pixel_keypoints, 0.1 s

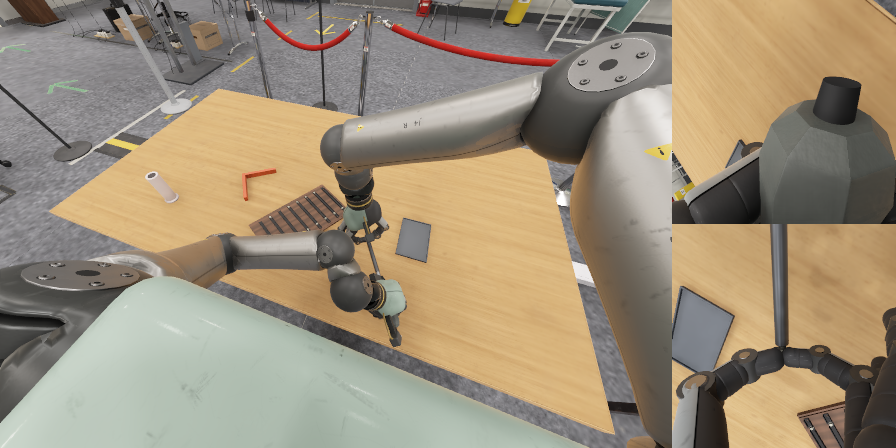R 86 45 621, 22 65 72, -96 30 2, 0, tips 0 -9 129, 23 86 141, 0 6 130, -23 87 141. L 168 204 577, 60 36 71, -78 46 43, 0, tips 0 4 140, 23 33 49, 0 18 74, -23 33 49. Base. Head 20 55. Camera 638, 0 -57 -82

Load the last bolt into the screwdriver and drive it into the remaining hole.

R525482486535522497525526498t500503497i500500500m500497499r500499500 L540607503564616491571613488t500493498i493455472m506471447r507452471 B500500500
